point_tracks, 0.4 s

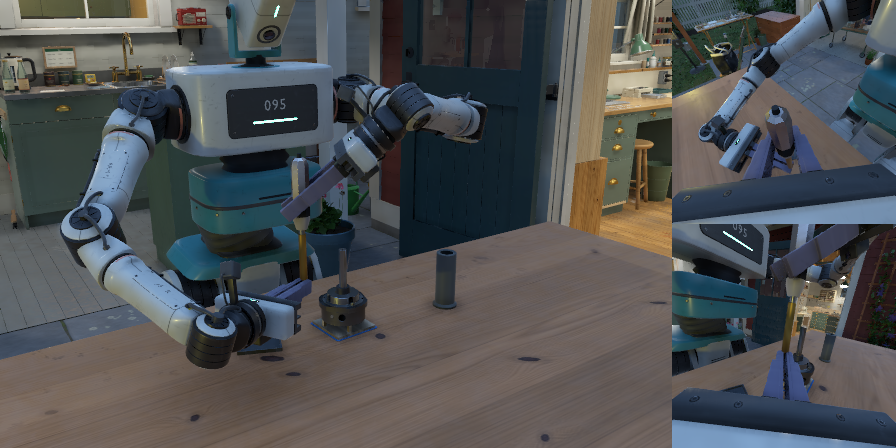R -59 110 1106, 44 -20 88, 90 12 -42, 4. L -77 -25 1070, -76 63 16, -4 -29 95, 30. Base. Camera 540, -1 -95 -30
0: (263.9, 308.3, 1.000)
1: (294.9, 285.1, 1.111)
2: (307.0, 287.4, 1.101)
10: (343.7, 161.5, 1.051)
11: (289.8, 203.9, 1.094)
12: (289.1, 212.0, 1.046)
base: (0.000, 0.000, 0.000)

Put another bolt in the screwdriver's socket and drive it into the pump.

0: (263.9, 308.2, 1.000)
1: (294.9, 284.8, 1.110)
2: (306.7, 287.0, 1.101)
10: (343.7, 161.0, 1.051)
11: (289.6, 205.7, 1.080)
12: (289.3, 209.0, 1.060)
